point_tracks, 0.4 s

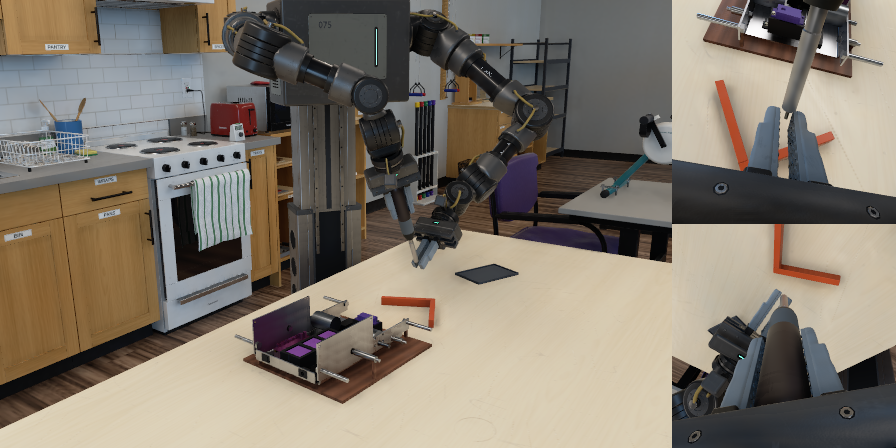R 149 -31 1442, 28 78 55, -94 35 -3, 30. L 201 92 1537, -50 75 -43, -77 -16 62, 9. Base. Camera 602, -2 -97 -26
0: (388.5, 164.6, 1.375)
1: (411.3, 205.2, 1.442)
2: (390.6, 213.0, 1.441)
10: (440.1, 224.0, 1.589)
11: (413.5, 260.2, 1.546)
12: (423.9, 262.6, 1.528)
base: (0.000, 0.000, 0.000)

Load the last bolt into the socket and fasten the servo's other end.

0: (385.2, 156.3, 1.363)
1: (401.7, 200.6, 1.428)
2: (393.2, 203.7, 1.428)
10: (442.3, 215.2, 1.591)
11: (415.7, 251.1, 1.548)
12: (426.2, 253.4, 1.530)
